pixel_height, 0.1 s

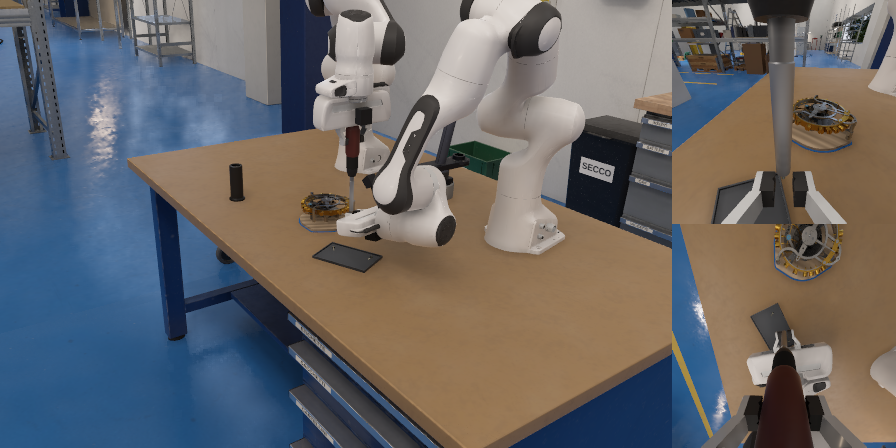R 47 418 1455, 0 100 0, 83 0 56, 35. L 58 611 1446, -68 18 71, 72 0 69, 14. Camera 713, 1 40 92, 100 -2 0

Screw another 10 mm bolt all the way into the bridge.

R352137296500500500490 L354214102500500500503
